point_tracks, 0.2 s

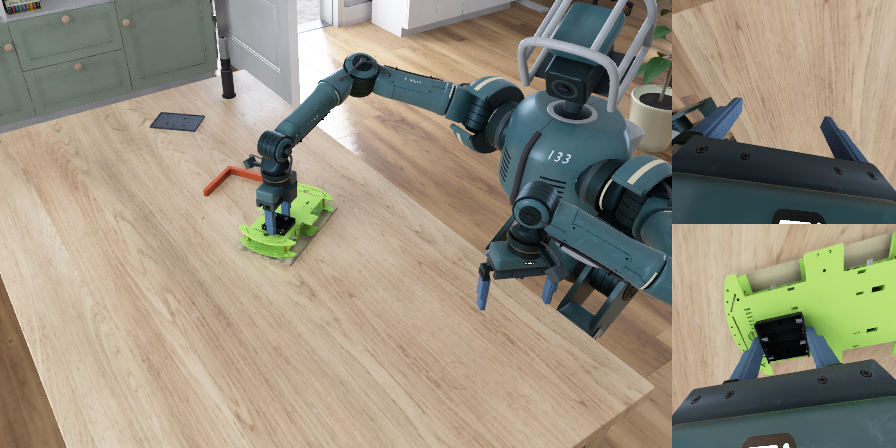R -137 -5 1562, -1 79 61, 44 -54 72, 58. L 319 134 1170, 0 79 61, -99 8 -10, 110. Base. Camera 1017, 0 -79 -61
0: (275.6, 178.9, 1.489)
1: (269.5, 229.8, 1.535)
2: (285.8, 212.2, 1.590)
10: (525.2, 246.5, 1.096)
11: (478.2, 301.3, 1.163)
12: (548.4, 294.6, 1.176)
base: (0.000, 0.000, 0.000)

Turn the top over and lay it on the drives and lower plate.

0: (275.4, 179.2, 1.492)
1: (270.4, 229.1, 1.540)
2: (284.6, 213.8, 1.589)
10: (524.9, 246.6, 1.096)
11: (477.9, 301.5, 1.163)
12: (548.2, 294.7, 1.176)
